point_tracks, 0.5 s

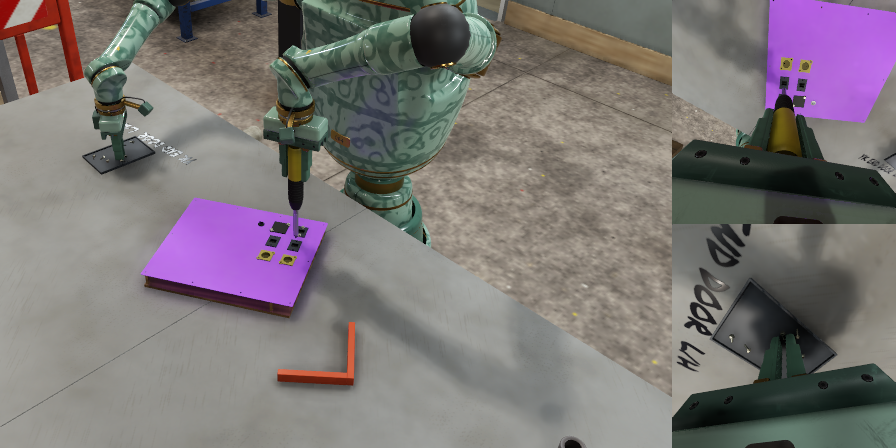R -533 -174 1713, -4 78 63, 12 63 -77, 8. L -77 -100 1339, -3 78 63, -93 -25 26, 30. Base. Camera 972, 4 -78 -63
0: (110.9, 109.2, 1.638)
1: (119.3, 149.1, 1.724)
2: (118.0, 155.3, 1.702)
10: (294.6, 116.4, 1.263)
11: (283.0, 167.8, 1.345)
12: (306.8, 173.8, 1.333)
base: (0.000, 0.000, 0.000)

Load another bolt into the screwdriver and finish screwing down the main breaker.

0: (111.2, 110.0, 1.637)
1: (119.7, 149.7, 1.724)
2: (118.2, 156.2, 1.701)
10: (294.5, 115.9, 1.263)
11: (285.2, 168.0, 1.344)
12: (304.3, 172.8, 1.333)
